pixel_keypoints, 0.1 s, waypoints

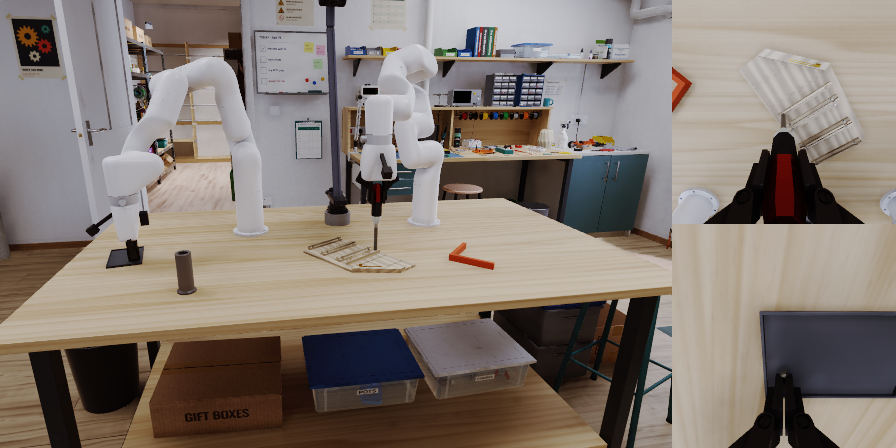R -597 84 1255, 2 95 30, -37 -28 89, 2. L 122 -86 1262, 0 96 29, -99 5 -16, 28. Camera 1245, 0 -96 -30

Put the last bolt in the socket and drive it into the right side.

R301468494311527500309525493 L541399503536459504543459501
